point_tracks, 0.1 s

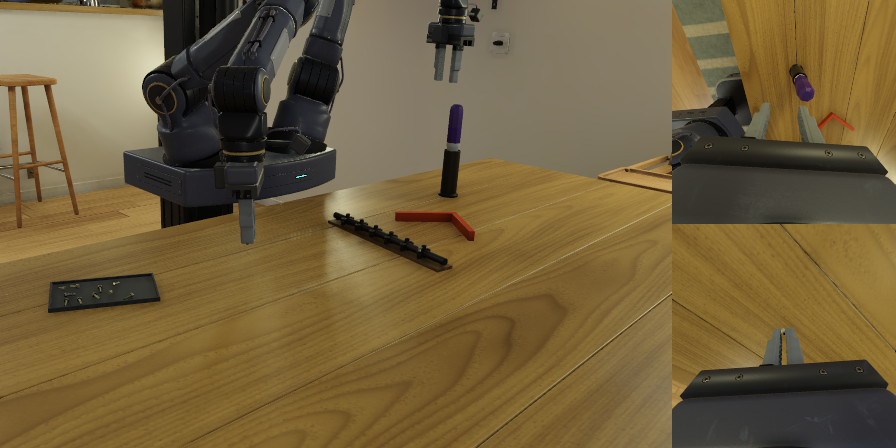R -138 16 1015, 0 95 31, 3 31 -95, 6. L 261 -350 1531, -6 95 30, 58 28 -76, 38. Base. Camera 397, 5 -95 -30
0: (243.5, 158.0, 0.978)
1: (247.9, 230.5, 1.027)
2: (246.2, 235.8, 1.003)
10: (450.9, 22.6, 1.495)
11: (454.0, 76.8, 1.509)
12: (436.4, 74.2, 1.554)
base: (0.000, 0.000, 0.000)

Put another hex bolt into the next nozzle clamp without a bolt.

0: (256.5, 157.5, 0.993)
1: (268.8, 228.4, 1.041)
2: (269.1, 232.4, 1.023)
